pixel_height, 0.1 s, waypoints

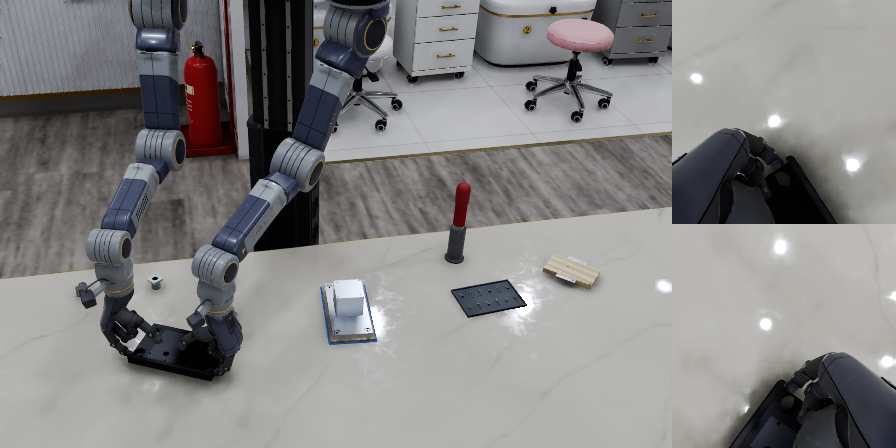R -372 1105 1149, 62 77 -16, -75 64 19, 49, tips 14 4 124, 15 92 124, 6 44 74, -10 40 66, -22 39 60. L -248 1107 1117, -61 78 15, -76 -63 18, 49, tips 15 -3 124, 15 -91 125, 6 -44 74, -10 -40 66, -21 -39 59. Base. Camera 1149, 1 57 82, 100 -2 0

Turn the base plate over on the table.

R143345046499499497482t500500500i503466497m500500499r500500500l500500500 L198357045501501504483t500500500i503531498m500500500r500500500l500500500 B500500500
